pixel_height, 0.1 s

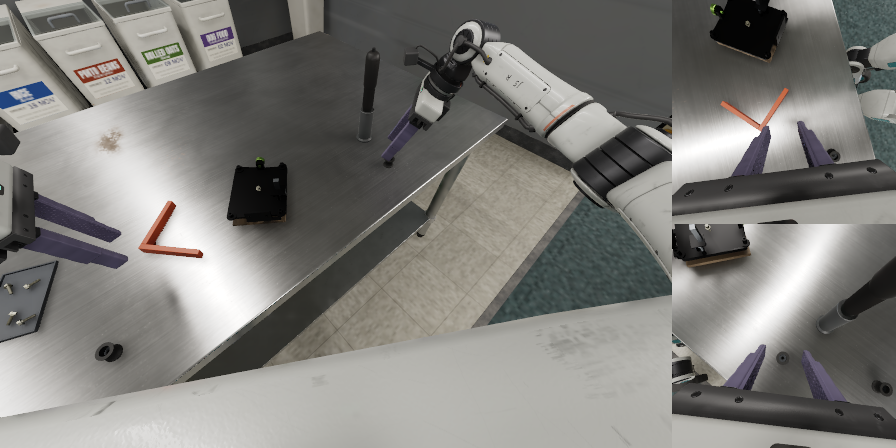R 142 420 529, -37 92 12, 31 0 95, 67. L -376 368 202, 20 97 15, 58 0 -81, 50. Camera 485, 0 83 56, 100 0 0

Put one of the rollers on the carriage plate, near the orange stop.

R389147058500500500500 L111246117
